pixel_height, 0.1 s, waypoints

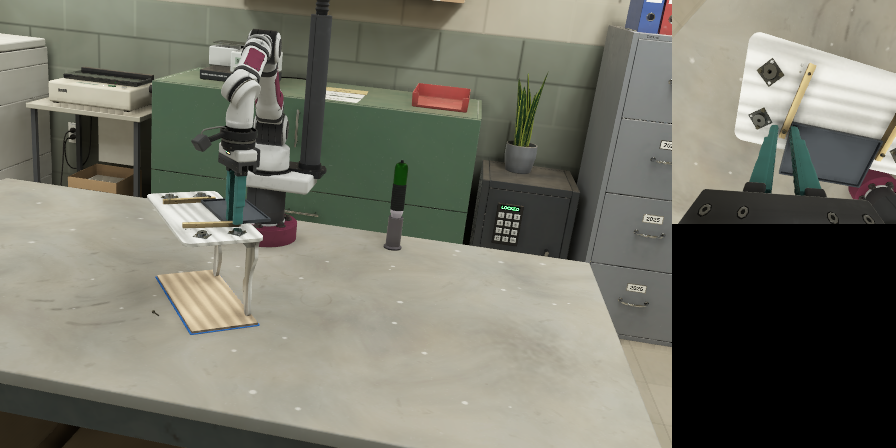R -157 457 1354, -1 100 1, -59 -1 81, 16. Camera 669, 3 32 95, 100 -9 0

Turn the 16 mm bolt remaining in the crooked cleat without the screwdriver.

R234215212499502500499
